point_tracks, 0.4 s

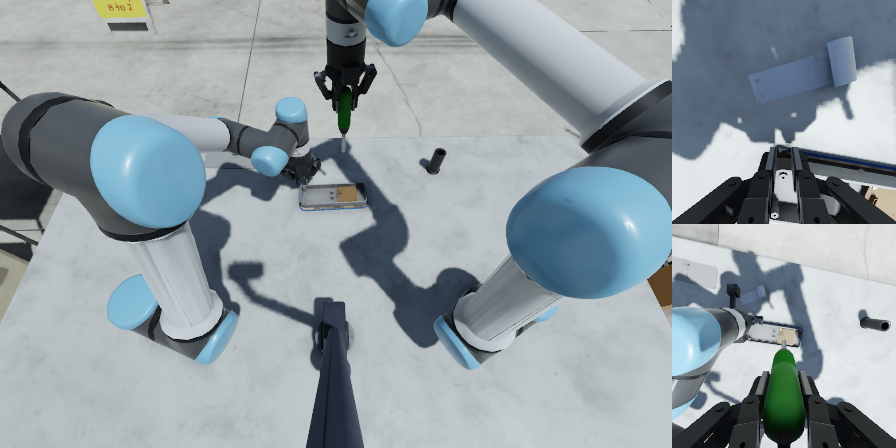R 20 -283 687, 1 46 89, 98 -19 9, 31. L -109 -147 975, 0 46 89, 97 -22 11, 16. Camera 845, 0 -46 -89
0: (345.0, 49.1, 0.581)
1: (332.8, 101.9, 0.685)
2: (354.5, 98.6, 0.689)
10: (297.5, 153.4, 0.869)
11: (307.0, 176.9, 0.977)
12: (296.1, 179.2, 0.973)

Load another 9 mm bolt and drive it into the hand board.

0: (345.1, 48.7, 0.580)
1: (335.0, 101.2, 0.684)
2: (352.6, 98.6, 0.688)
10: (297.6, 156.0, 0.878)
11: (307.0, 179.0, 0.986)
12: (296.2, 181.3, 0.982)
